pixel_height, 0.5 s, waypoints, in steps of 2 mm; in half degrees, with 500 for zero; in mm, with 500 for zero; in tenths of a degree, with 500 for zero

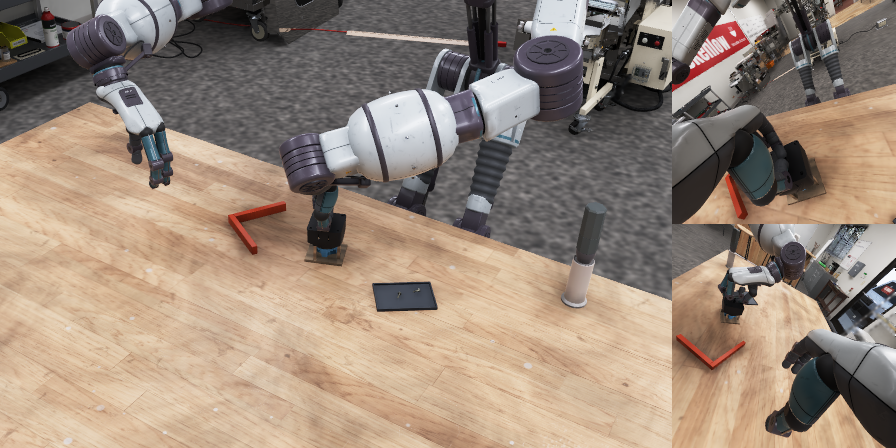R -348 764 1323, 0 100 -1, 62 -1 -79, 84, tips 21 6 154, 30 110 155, 6 110 154. L 1 859 1283, 4 99 10, -4 10 -99, 0, tips 24 -47 133, 27 -68 136, 9 -56 79. Base. Camera 1699, 1 56 83, 100 -3 0

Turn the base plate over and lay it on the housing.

R148165467500500500501t500500500i500500500m500500500 L325220420500502500500t501494497i502507496m500500500 B500500500
